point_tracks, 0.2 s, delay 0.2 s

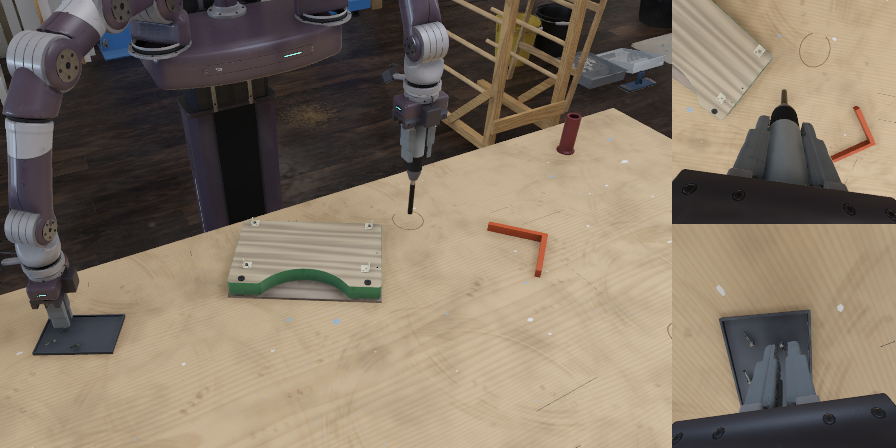R -523 179 1178, -4 78 62, -11 -62 77, 11. L 159 -143 1222, 0 78 62, 89 -29 36, 32. Base. Camera 899, -1 -78 -62
0: (45.5, 270.4, 1.103)
1: (59.3, 322.6, 1.166)
2: (63.0, 310.6, 1.190)
10: (420.2, 95.4, 1.147)
11: (426.2, 147.5, 1.231)
12: (404.2, 153.9, 1.213)
base: (0.000, 0.000, 0.000)

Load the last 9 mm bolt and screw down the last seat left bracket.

0: (44.3, 270.1, 1.103)
1: (64.7, 322.0, 1.166)
2: (67.4, 310.2, 1.190)
10: (420.2, 94.9, 1.147)
11: (424.2, 147.7, 1.229)
12: (406.2, 153.0, 1.214)
